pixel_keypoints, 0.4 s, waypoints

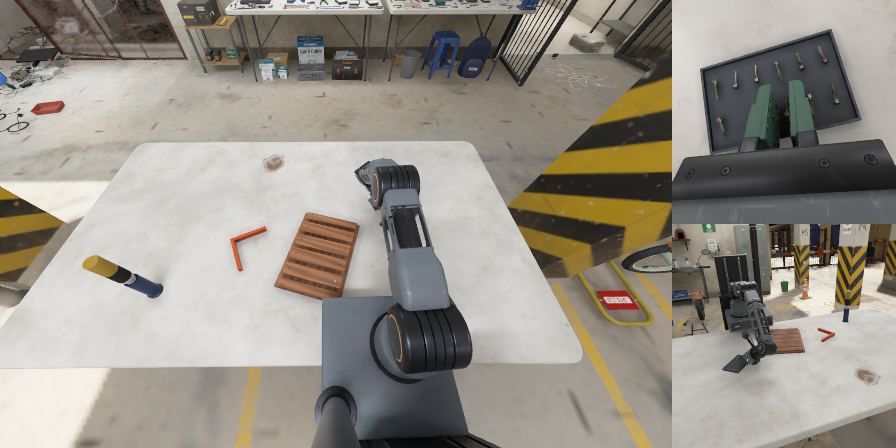R 226 -41 874, 59 80 13, -71 58 -39, 13. Base. Camera 733, 0 -55 -83

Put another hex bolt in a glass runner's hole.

R539445500558480497555485503 B500500500
